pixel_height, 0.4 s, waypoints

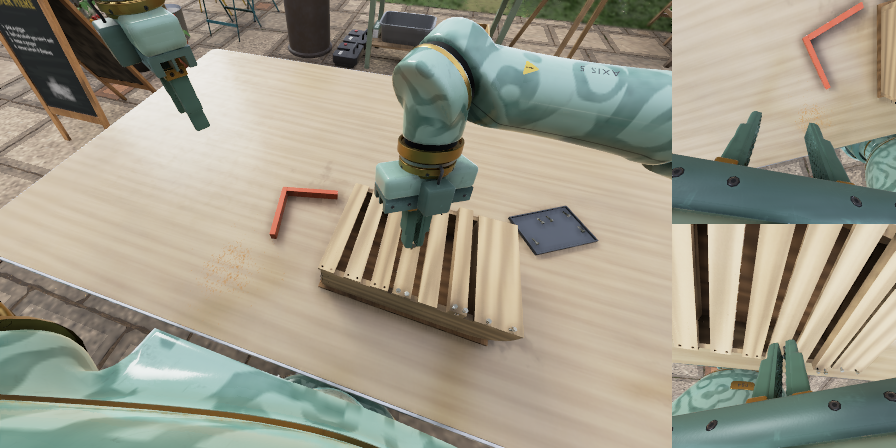R 116 320 184, 7 96 -28, 98 -2 18, 6. L -215 212 337, 0 100 -1, 67 -1 -74, 49. Base. Head 18 57. Camera 457, 0 84 55, 100 0 0

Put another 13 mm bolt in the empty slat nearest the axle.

R387269120487500499497 L190110245 B500500500
